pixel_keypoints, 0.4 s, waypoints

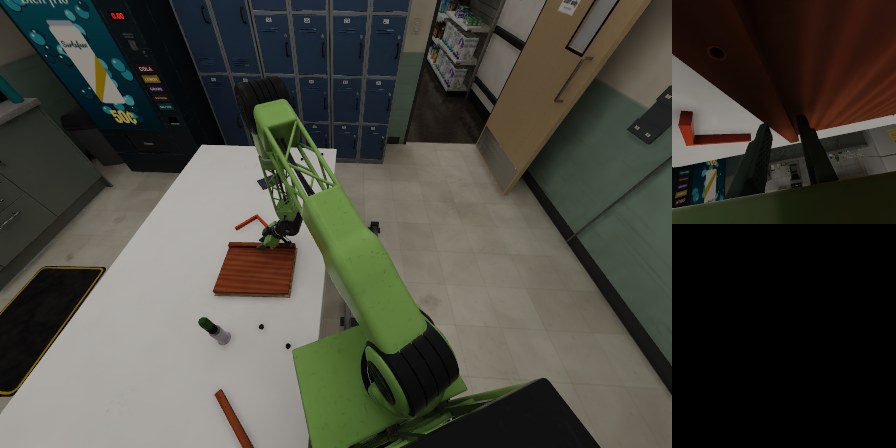R -355 97 1121, -71 44 55, -2 77 -64, 33. Base. Head -19 50. Camera 964, 0 -64 -77

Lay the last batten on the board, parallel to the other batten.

R430478380 B500500500 E501500
